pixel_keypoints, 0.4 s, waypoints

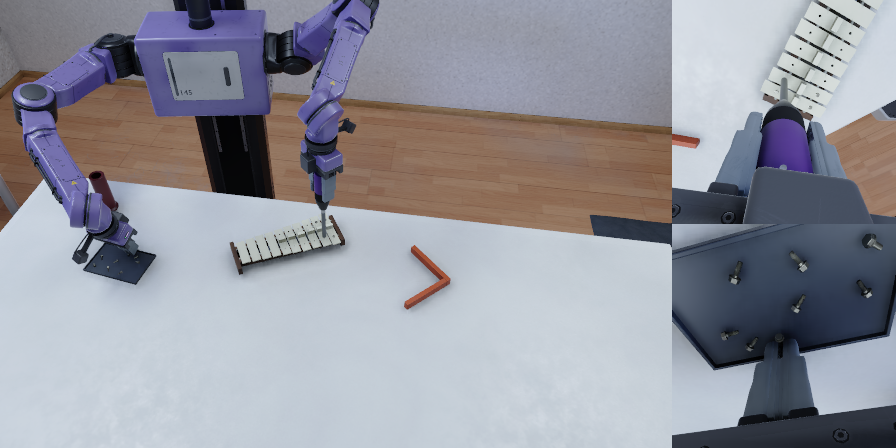R -514 60 1372, 13 43 89, -94 -24 25, 2. L -31 -78 1255, 0 71 71, -59 -57 57, 37. Base. Camera 1040, -1 -70 -72

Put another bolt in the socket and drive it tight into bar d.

R272505501300537500291532501 L485384499479439498492456501 B500500500
